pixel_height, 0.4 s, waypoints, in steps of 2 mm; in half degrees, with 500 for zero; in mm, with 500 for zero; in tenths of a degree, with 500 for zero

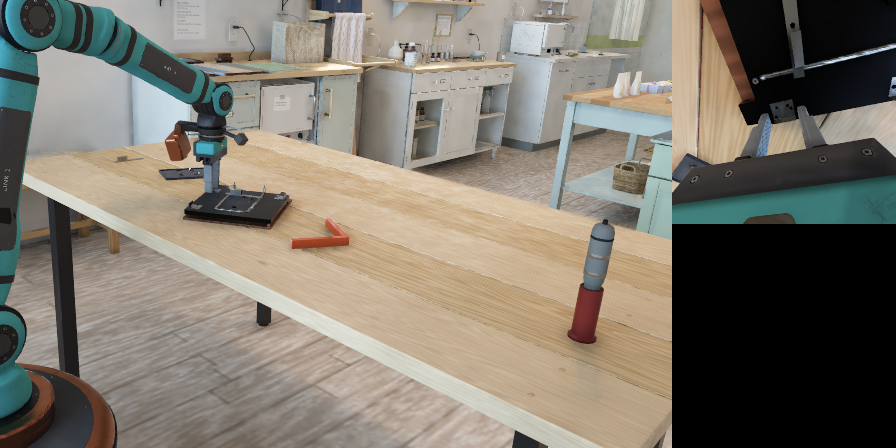R -288 500 1708, 0 100 0, -15 0 -99, 38. Base. Camera 1297, 2 32 95, 100 -7 0

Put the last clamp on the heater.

R204173410501505500500
